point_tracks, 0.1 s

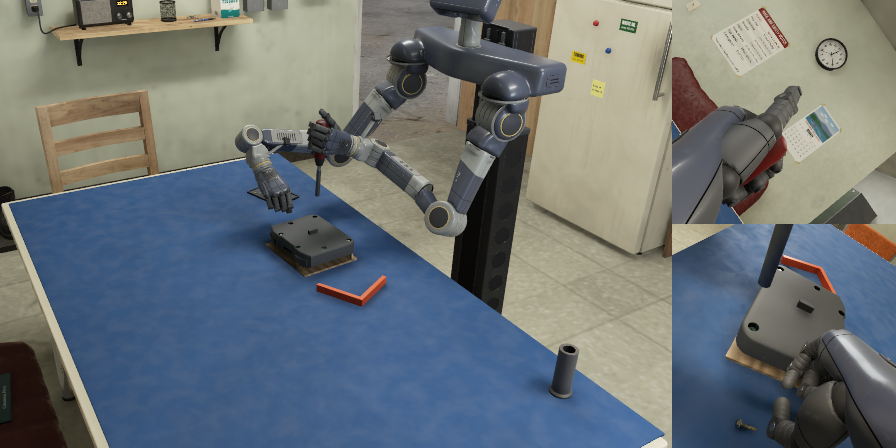R -149 -36 2063, 18 85 49, 49 35 -80, 2, tips 18 34 106, 18 60 108, 6 43 74, -10 40 66, -21 39 60. L -87 -277 1943, -91 -41 7, 17 -22 96, 0, tips 69 -94 79, 21 -47 90, 5 -36 80, -11 -30 66, -27 -39 73. Base. Camera 1728, 2 -89 -45
0: (275.3, 174.5, 2.005)
1: (282.6, 209.6, 2.072)
2: (285.9, 212.1, 2.054)
3: (0.018, 0.034, 0.106)
4: (0.018, 0.060, 0.108)
5: (0.006, 0.043, 0.074)
6: (-0.010, 0.040, 0.066)
7: (-0.021, 0.039, 0.060)
10: (343.3, 139.8, 1.934)
11: (304.3, 122.2, 1.952)
12: (302.8, 122.8, 1.933)
13: (0.069, -0.094, 0.079)
14: (0.021, -0.047, 0.090)
15: (0.005, -0.036, 0.080)
16: (-0.011, -0.030, 0.066)
17: (-0.027, -0.039, 0.073)
base: (0.000, 0.000, 0.000)

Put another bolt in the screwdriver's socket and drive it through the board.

0: (275.1, 182.6, 2.031)
1: (282.8, 215.6, 2.104)
2: (285.8, 218.6, 2.087)
3: (0.018, 0.034, 0.107)
4: (0.018, 0.059, 0.108)
5: (0.006, 0.044, 0.074)
6: (-0.010, 0.041, 0.065)
7: (-0.021, 0.039, 0.059)
10: (344.3, 138.5, 1.936)
11: (305.5, 120.7, 1.954)
12: (304.0, 121.2, 1.935)
13: (0.065, -0.095, 0.080)
14: (0.022, -0.045, 0.085)
15: (0.005, -0.037, 0.074)
16: (-0.011, -0.032, 0.062)
17: (-0.028, -0.039, 0.070)
